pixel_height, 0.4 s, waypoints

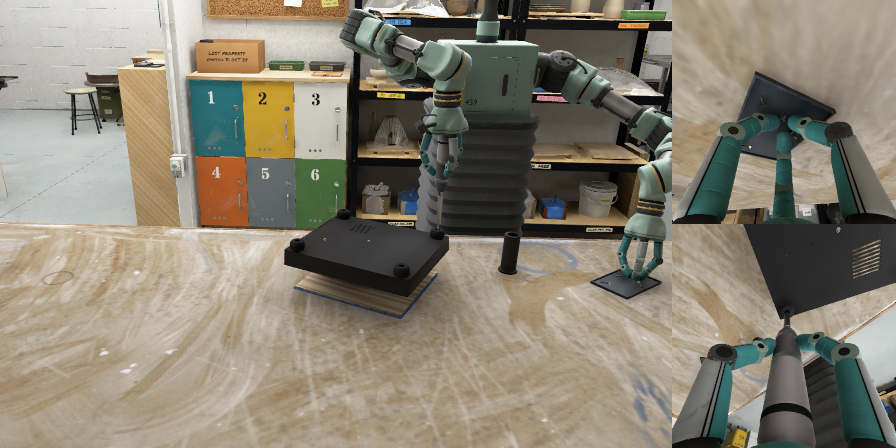R 257 368 1249, 4 100 0, -21 1 98, 23, tips 0 -18 145, 21 11 146, -14 8 145. L 748 622 1226, -13 96 -25, 99 14 1, 12, tips 0 14 146, 12 -7 146, -12 -7 146. Base. Camera 641, 0 38 93, 100 -1 0

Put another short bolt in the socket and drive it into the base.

R443172267500500500499t500528483i458476465m536484471 L634274015501500500492t500495500i497502500m504502500 B500500500
